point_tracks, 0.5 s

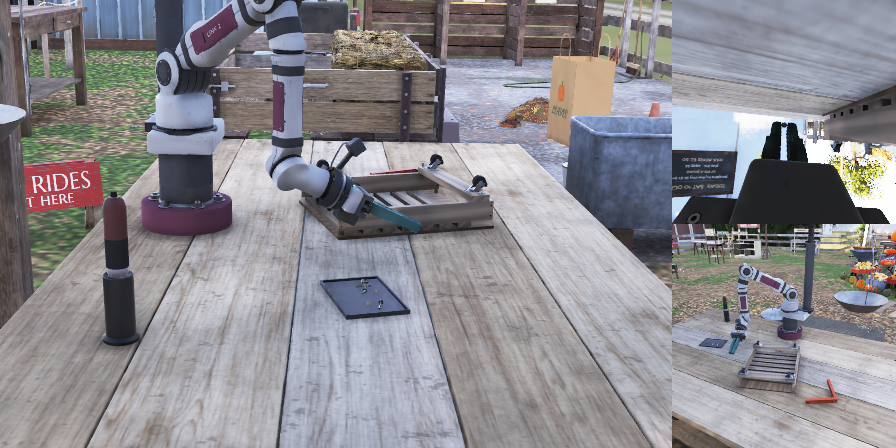R 130 1 1512, 86 37 34, -25 -28 93, 6. Camera 475, 2 -96 -28
0: (350.8, 196.8, 1.470)
1: (412.8, 225.6, 1.499)
2: (407.9, 221.3, 1.524)

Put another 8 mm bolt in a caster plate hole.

0: (357.2, 165.4, 1.517)
1: (404.1, 191.5, 1.589)
2: (396.1, 187.1, 1.606)
